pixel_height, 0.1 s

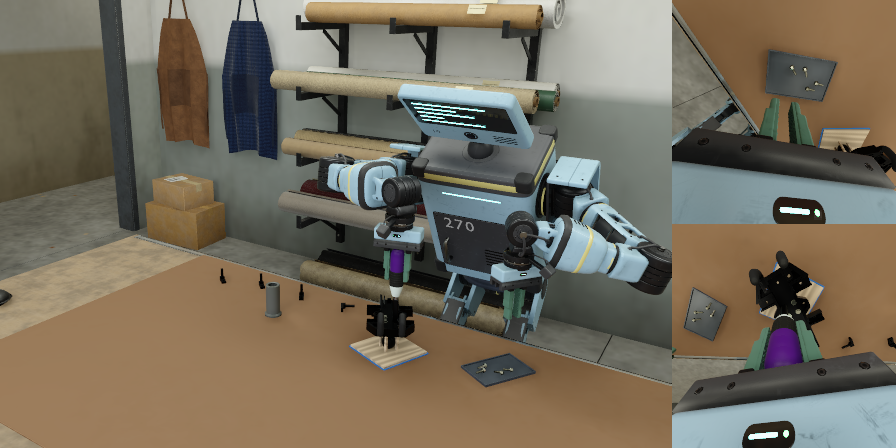R 156 612 1467, -1 100 -2, -95 0 31, 34. L 426 679 1410, 0 100 0, -93 0 -37, 15. Base. Camera 822, 0 31 95, 100 -2 0

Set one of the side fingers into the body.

R396275208500500499466 L511312142500500500510 B500500500
